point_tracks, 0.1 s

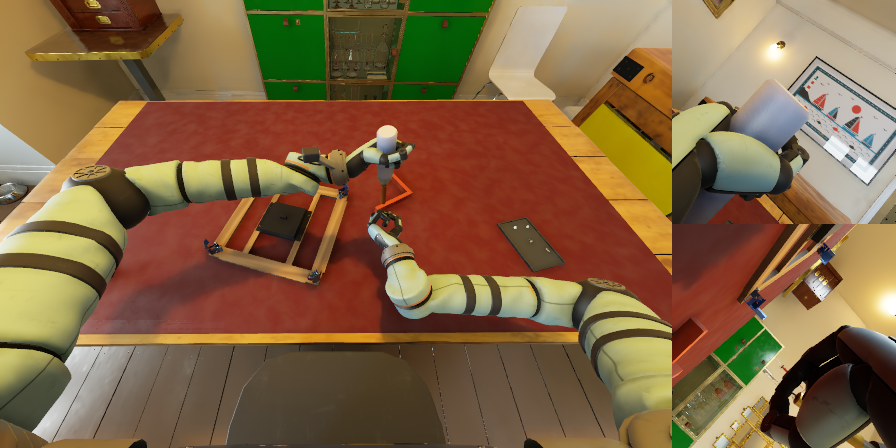R 131 -29 540, 45 -73 52, -89 -34 30, 0, tips 15 34 90, 16 44 91, 5 38 53. L 127 -101 371, 80 43 -42, -56 79 -26, 0, tips 30 -54 86, 16 -28 62, 4 -27 61. Base. Head 0 46. Camera 540, 0 -55 -84
0: (370.8, 250.2, 0.478)
1: (393.2, 212.3, 0.537)
2: (385.2, 209.6, 0.543)
3: (0.015, 0.034, 0.090)
4: (0.016, 0.044, 0.091)
5: (0.005, 0.038, 0.053)
10: (351.7, 141.9, 0.421)
11: (409.0, 166.4, 0.369)
12: (414.7, 157.8, 0.374)
13: (0.030, -0.054, 0.086)
14: (0.016, -0.028, 0.062)
15: (0.004, -0.027, 0.061)
base: (0.000, 0.000, 0.000)
head: (-0.002, 0.802)

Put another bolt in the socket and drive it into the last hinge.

3: (0.016, 0.038, 0.088)
4: (0.017, 0.039, 0.088)
5: (0.005, 0.037, 0.053)
10: (350.2, 144.2, 0.419)
11: (410.6, 165.4, 0.369)
12: (415.3, 156.4, 0.375)
13: (0.028, -0.064, 0.079)
14: (0.018, -0.036, 0.041)
15: (0.004, -0.037, 0.048)
head: (-0.004, 0.802)
